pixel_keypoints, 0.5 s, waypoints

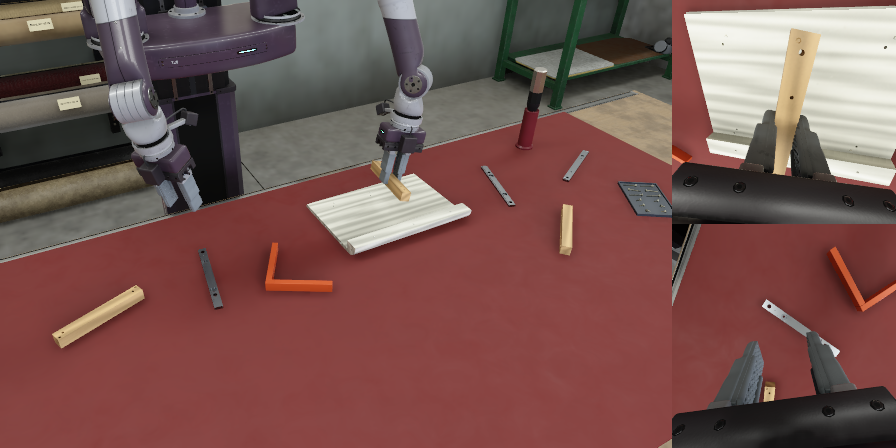R -292 -46 1118, 18 70 70, 91 16 -39, 48. L 124 -107 1339, -20 87 46, 92 1 38, 20. Base. Camera 1543, 1 -81 -58

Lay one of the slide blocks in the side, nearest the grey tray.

R310407506303486484339476524 L588359525585427531578429537 B500499500
